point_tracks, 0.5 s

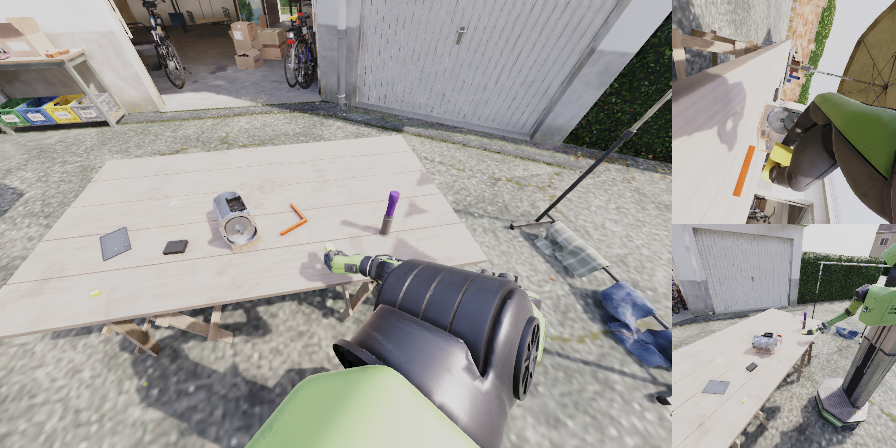R -14 105 792, -40 -38 83, -91 22 -34, 11, tips 16 29 124, 15 66 125, 6 45 64, -10 43 57. Base. Head -48 50. Camera 765, 0 -64 -77
0: (346.2, 271.8, 0.693)
1: (335.0, 251.4, 0.798)
2: (327.0, 253.8, 0.787)
3: (0.016, 0.029, 0.124)
4: (0.015, 0.066, 0.125)
5: (0.006, 0.045, 0.064)
6: (-0.010, 0.043, 0.057)
base: (0.000, 0.000, 0.000)
head: (-0.838, 0.871)

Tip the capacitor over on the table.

0: (341.8, 278.0, 0.696)
1: (331.6, 254.8, 0.797)
2: (326.4, 256.7, 0.792)
3: (0.016, 0.036, 0.122)
4: (0.016, 0.058, 0.123)
5: (0.006, 0.044, 0.064)
head: (-0.836, 0.872)
